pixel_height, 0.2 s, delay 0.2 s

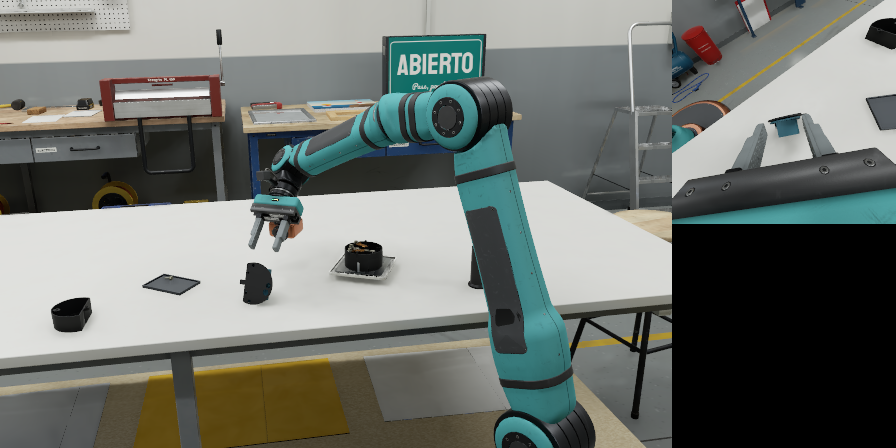R -172 487 1326, -27 64 -72, -94 0 35, 50. Camera 607, -1 32 95, 100 2 0

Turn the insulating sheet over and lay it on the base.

R266263069487500505500
